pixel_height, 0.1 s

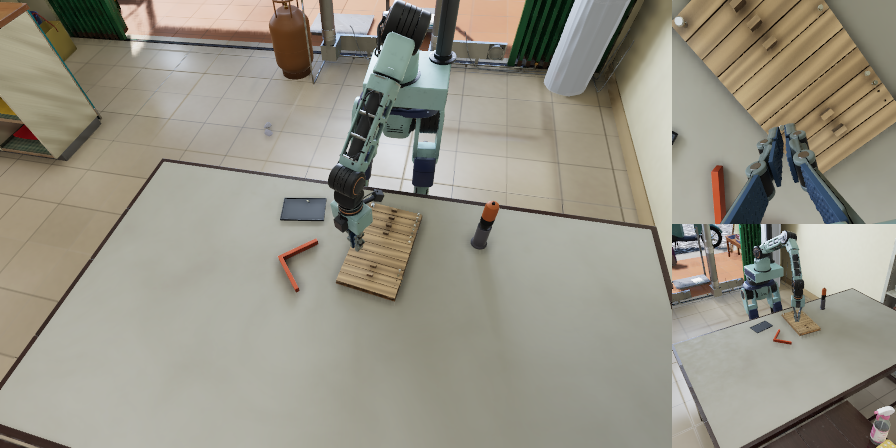R -14 944 639, 4 100 5, 69 0 -72, 6. Base. Camera 1025, -6 80 60, 100 8 0

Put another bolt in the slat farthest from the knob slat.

R368254080503511495499 B500500500
